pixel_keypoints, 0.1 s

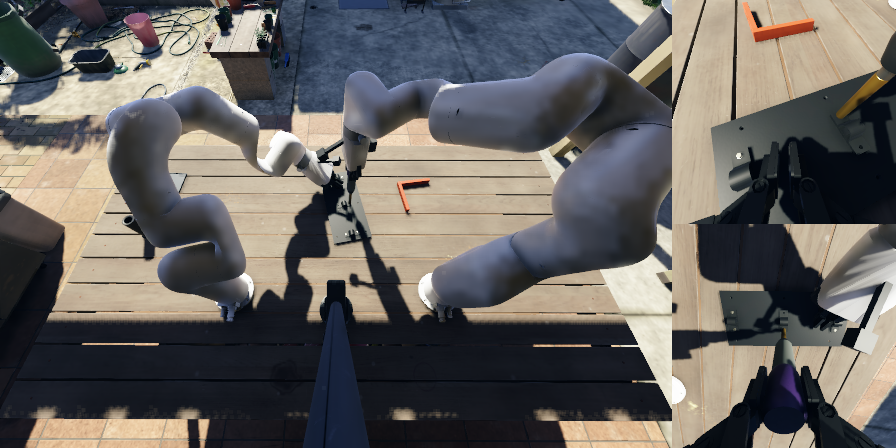R 51 -169 734, -2 45 89, -21 -87 44, 34. L 2 -162 930, 73 42 53, -18 88 -45, 10. Camera 788, 0 -46 -89

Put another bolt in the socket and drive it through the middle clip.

R519376508516424517515417496 L476415506500443508500436502
